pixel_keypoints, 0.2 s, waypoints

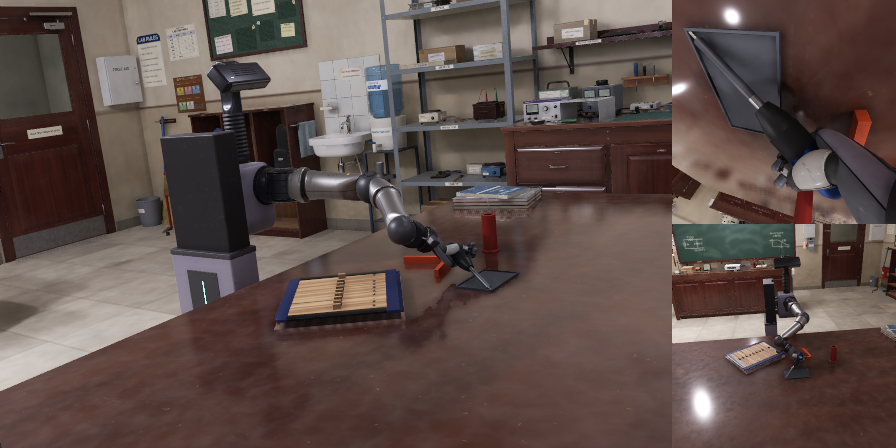R 347 63 1794, 97 -24 10, 16 86 48, 0, tips 12 50 97, 17 40 99, 4 30 99, -9 39 95. Base. Camera 526, -11 -97 -20

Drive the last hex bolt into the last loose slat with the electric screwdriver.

R590549500635527500636537500t508511495i499498500m500498499r500499500 B500500500
